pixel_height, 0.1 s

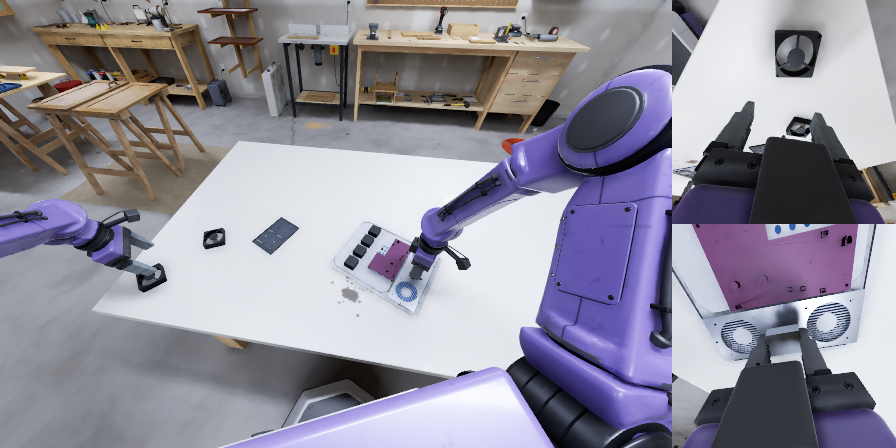R 253 612 348, 0 100 0, 56 0 83, 42. L -535 543 345, 17 96 21, -48 -11 87, 81. Base. Camera 657, 0 75 66, 100 0 0

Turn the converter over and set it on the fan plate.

R417268046500500500496 L135258114484489511500 B500500500
